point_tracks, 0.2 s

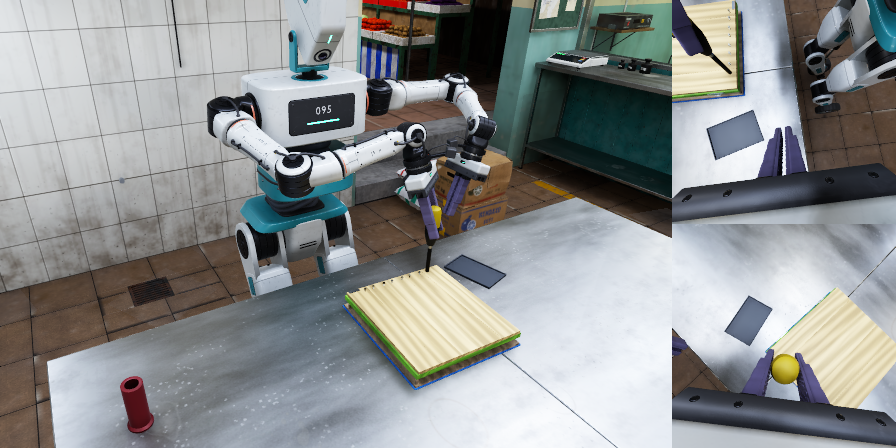R 259 16 1287, 30 90 33, -40 43 -81, 37. L 341 -40 1493, -30 91 29, -51 -41 75, 6. Base. Camera 1555, 2 -88 -47
0: (423.4, 186.6, 1.248)
1: (437.1, 224.4, 1.311)
2: (432.0, 234.1, 1.264)
10: (463.2, 172.5, 1.459)
11: (445.3, 208.2, 1.503)
12: (451.1, 211.5, 1.483)
base: (0.000, 0.000, 0.000)

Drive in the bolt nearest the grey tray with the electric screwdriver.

0: (423.3, 188.4, 1.250)
1: (436.5, 226.9, 1.309)
2: (432.2, 234.9, 1.270)
10: (463.3, 172.6, 1.458)
11: (445.1, 208.2, 1.503)
12: (451.4, 211.8, 1.482)
